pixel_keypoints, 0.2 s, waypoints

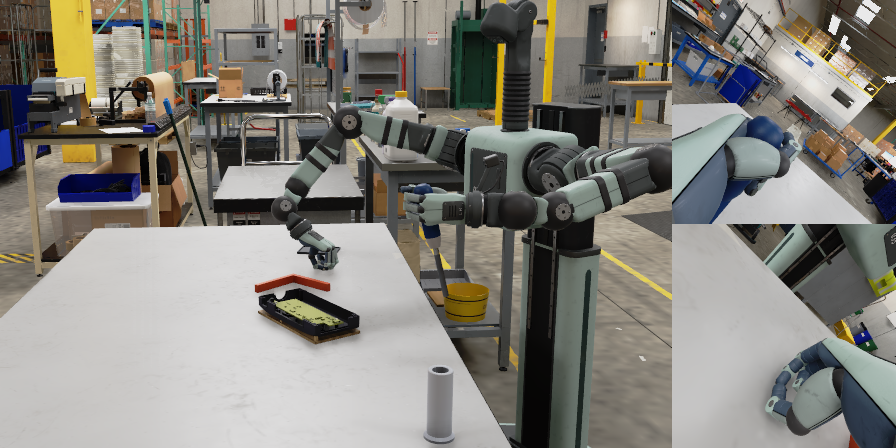R -29 128 2158, 9 98 19, 93 -1 -36, 0, tips 14 32 90, 16 43 91, 6 36 59, -8 34 53. L 121 -47 1448, -72 -15 67, 69 -16 70, 0, tips 30 -54 86, 16 -29 65, 5 -27 63, -7 -23 59. Base. Camera 589, -1 -98 -22

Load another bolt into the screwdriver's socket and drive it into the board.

R484502500485567500492567500t501504498i500496498m500500497r500500498 L620472500569458500562461500t498491494i500493478m500490482r498485485 B500500500
